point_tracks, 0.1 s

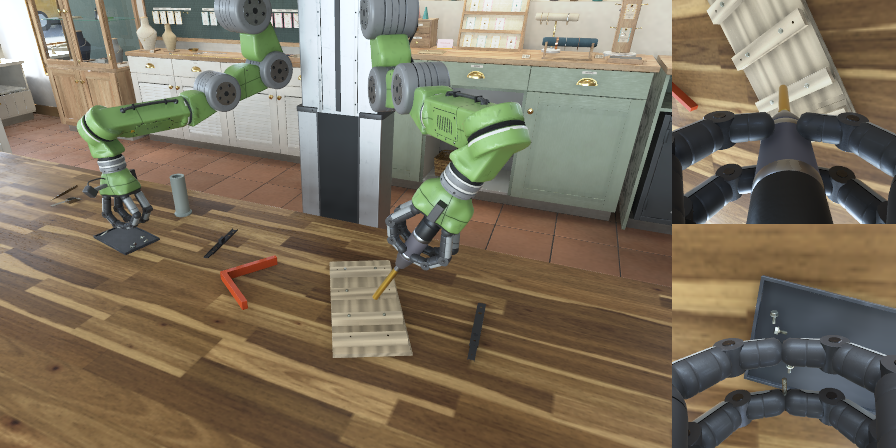R -505 9 1190, 13 92 38, -91 -4 41, 0, tips 18 -7 129, 18 6 128, -18 7 129, -18 -7 129. L 125 48 820, -39 69 61, 78 60 -19, 12, tips 19 15 130, 18 -14 130, -18 -12 130, -18 14 131. Base. Camera 589, -1 -89 -46
0: (116.8, 180.4, 1.145)
1: (134.3, 226.6, 1.186)
2: (128.4, 226.3, 1.194)
3: (0.018, -0.007, 0.129)
4: (0.018, 0.006, 0.128)
5: (-0.018, 0.007, 0.129)
6: (-0.018, -0.007, 0.129)
10: (445.1, 200.3, 0.747)
11: (415.6, 256.8, 0.816)
12: (400.4, 245.3, 0.823)
13: (0.019, 0.015, 0.130)
14: (0.018, -0.014, 0.130)
15: (-0.018, -0.012, 0.130)
16: (-0.018, 0.014, 0.131)
base: (0.000, 0.000, 0.000)

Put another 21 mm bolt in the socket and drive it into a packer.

0: (118.9, 179.0, 1.139)
1: (140.4, 224.5, 1.179)
2: (132.6, 225.9, 1.182)
3: (0.018, -0.006, 0.128)
4: (0.018, 0.004, 0.127)
5: (-0.018, 0.004, 0.127)
6: (-0.018, -0.003, 0.127)
10: (420.8, 191.5, 0.763)
11: (391.1, 245.6, 0.834)
12: (381.9, 238.6, 0.837)
13: (0.019, 0.009, 0.126)
14: (0.018, -0.003, 0.124)
15: (-0.018, -0.002, 0.124)
16: (-0.018, 0.002, 0.124)
